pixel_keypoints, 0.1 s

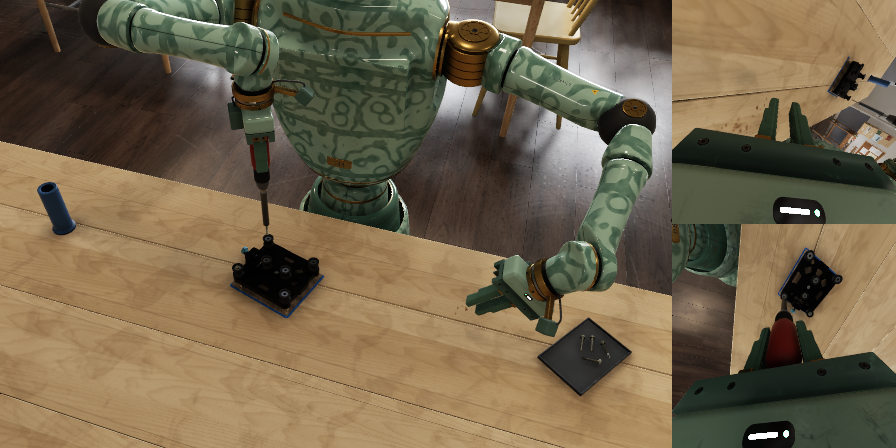R -136 -119 1048, -2 71 71, 22 69 -69, 34. L 255 144 1049, -65 37 66, -70 -63 -34, 17. Base. Camera 917, 2 -71 -71

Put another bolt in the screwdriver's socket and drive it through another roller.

R418318501423398490425407513 L710590491649622495662632496 B500500500
